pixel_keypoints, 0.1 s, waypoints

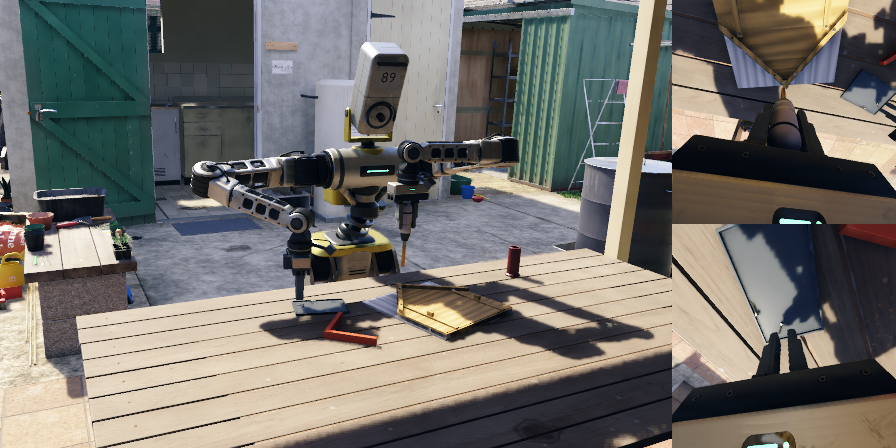R -101 193 1725, -3 97 25, 14 25 -96, 12. L 201 0 1802, -3 97 25, -92 7 -40, 32. Base. Camera 666, 3 -97 -25

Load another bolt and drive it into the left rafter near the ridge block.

R466542501463601501462607501 L571437500563500501575498499 B500500500
